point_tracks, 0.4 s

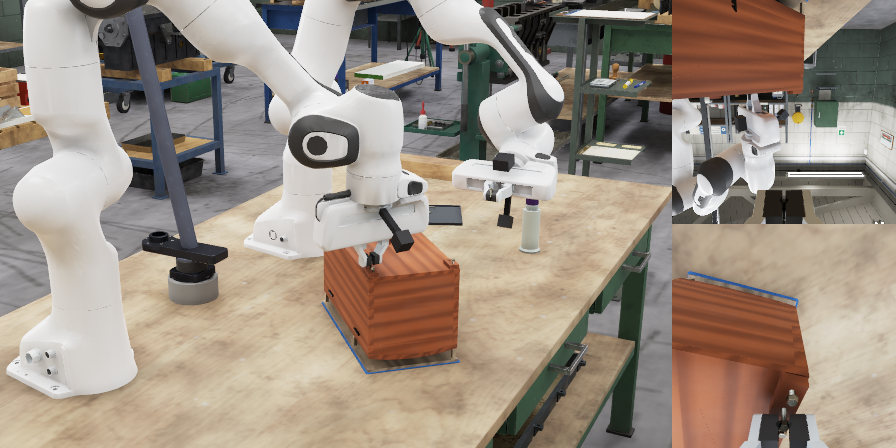R 57 55 1602, -2 92 38, -88 17 -45, 6. L 299 -55 1850, -47 47 -75, 88 15 -45, 2. Camera 757, -1 -95 -32
0: (372.1, 188.5, 1.556)
1: (376.2, 255.1, 1.608)
2: (362.6, 258.0, 1.596)
10: (512.6, 167.6, 1.940)
11: (497.4, 195.1, 1.845)
12: (486.5, 193.5, 1.855)

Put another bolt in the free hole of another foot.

0: (372.2, 188.5, 1.556)
1: (374.7, 255.5, 1.607)
2: (364.2, 257.7, 1.598)
10: (515.4, 174.1, 1.924)
11: (497.5, 198.8, 1.828)
12: (487.3, 197.3, 1.838)
